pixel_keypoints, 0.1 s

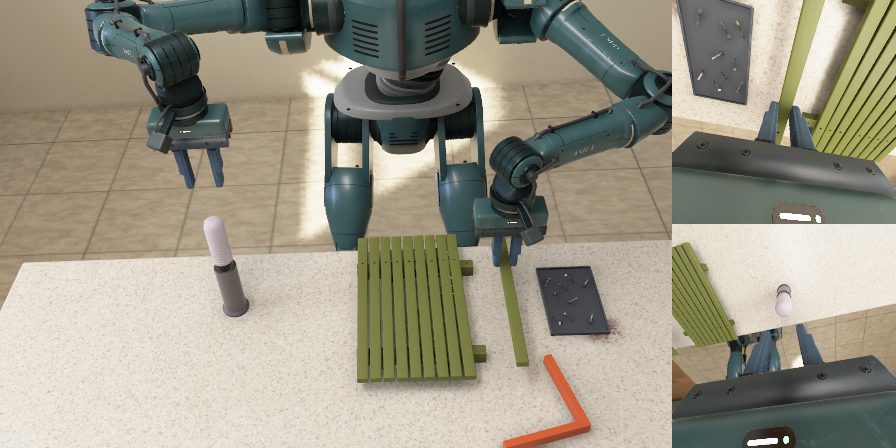R -201 -70 1103, 9 72 69, -100 4 8, 34. L 286 57 1221, 8 72 69, -100 4 8, 17. Base. Camera 986, -8 -72 -69

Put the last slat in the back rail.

R351334500 L665452474653532475666532476
